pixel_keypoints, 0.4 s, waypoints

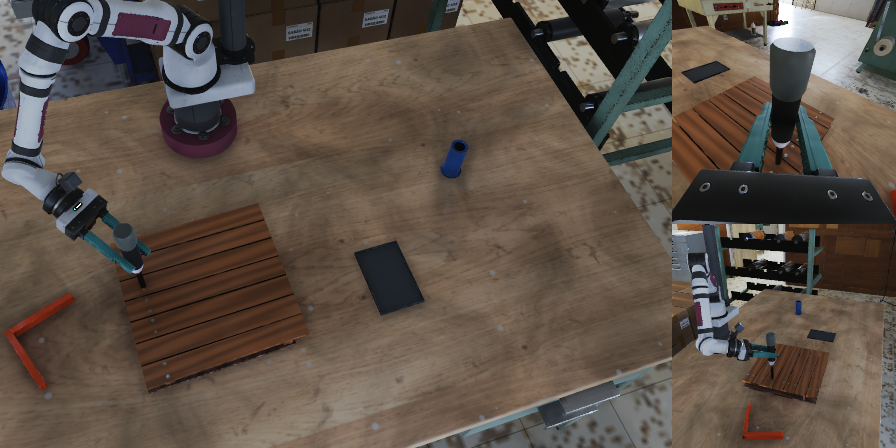R -348 59 1154, 76 64 8, -54 70 -48, 29. Camera 1210, 8 -52 -85

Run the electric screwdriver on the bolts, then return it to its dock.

R245481496304540490296553502
